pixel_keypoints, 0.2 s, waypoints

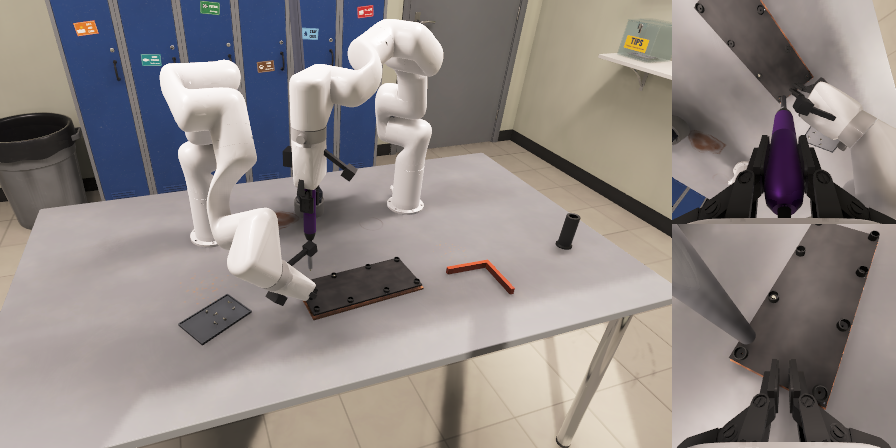R -72 166 1167, 43 35 83, 75 37 -55, 10. L -61 -57 1078, -2 85 53, -28 51 -82, 30. Camera 816, 2 -84 -54

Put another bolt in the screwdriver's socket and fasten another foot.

R445581504466596503475604503 L466399523465473533468467510
